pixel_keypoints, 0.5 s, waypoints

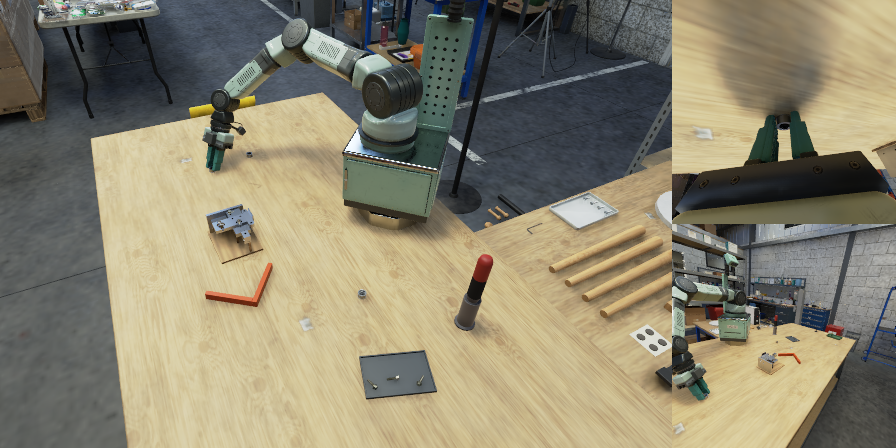R -422 -200 1469, -26 92 30, 83 37 -41, 21. Camera 841, 1 -75 -66

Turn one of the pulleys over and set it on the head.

R383357495375407493379410499
